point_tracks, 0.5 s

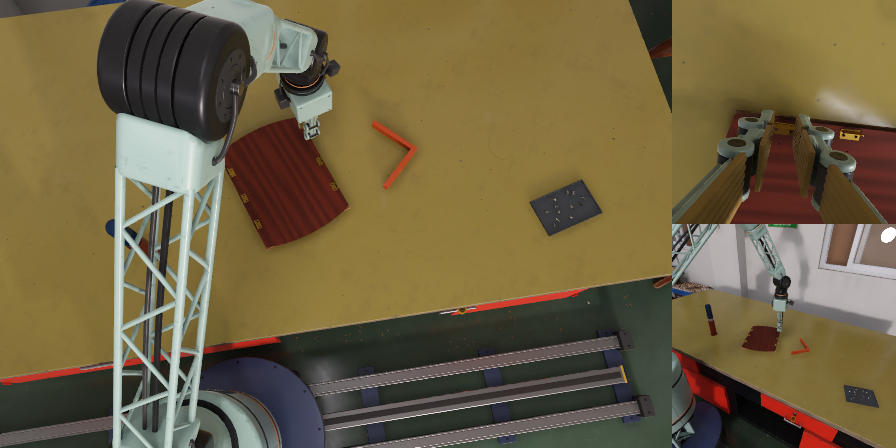R -69 -238 1298, -1 25 97, 44 87 -22, 21. Base. Camera 1235, -1 -30 -95
0: (304.3, 102.7, 1.182)
1: (303.0, 118.6, 1.303)
2: (310.2, 132.6, 1.294)
base: (0.000, 0.000, 0.000)

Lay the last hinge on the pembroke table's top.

0: (304.1, 106.8, 1.200)
1: (303.9, 125.7, 1.318)
2: (307.5, 132.4, 1.314)
